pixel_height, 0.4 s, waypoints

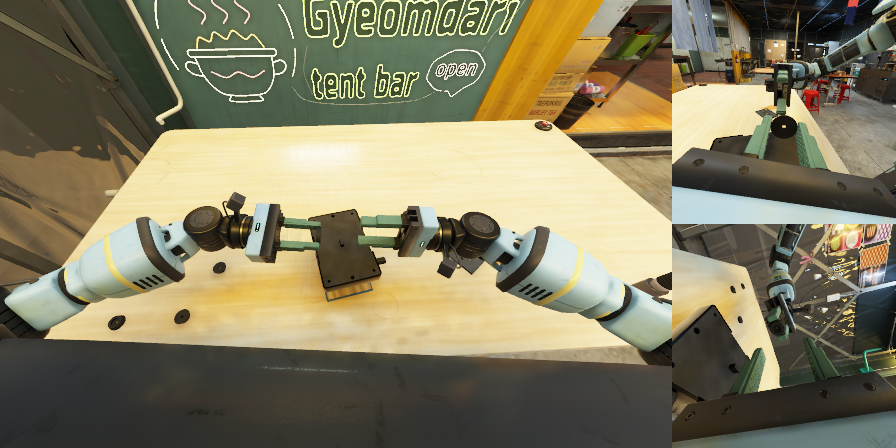R 58 362 254, -100 0 4, 0 -100 0, 54. L -44 374 253, 100 6 -4, -5 18 -98, 34. Base. Camera 575, 0 80 60, 100 0 0

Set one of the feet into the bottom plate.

R364231214 L331229215479499494497
